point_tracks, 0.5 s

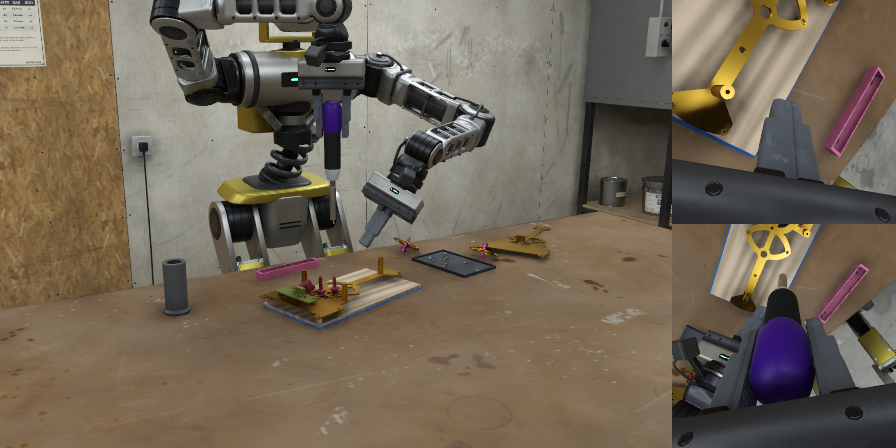R -6 -164 1220, 1 96 30, -100 -2 10, 34. L 58 31 1340, -54 84 -6, -82 -51 26, 0. Base. Camera 450, -1 -97 -25
0: (330.7, 59.2, 1.185)
1: (346.9, 129.4, 1.217)
2: (316.2, 129.2, 1.223)
10: (398.6, 186.9, 1.347)
11: (361.0, 236.4, 1.342)
12: (369.7, 241.8, 1.337)
base: (0.000, 0.000, 0.000)

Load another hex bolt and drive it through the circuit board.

0: (375.5, 51.6, 1.245)
1: (379.3, 118.5, 1.283)
2: (368.9, 118.9, 1.278)
10: (441.2, 186.7, 1.386)
11: (394.1, 223.3, 1.373)
12: (400.3, 227.9, 1.358)
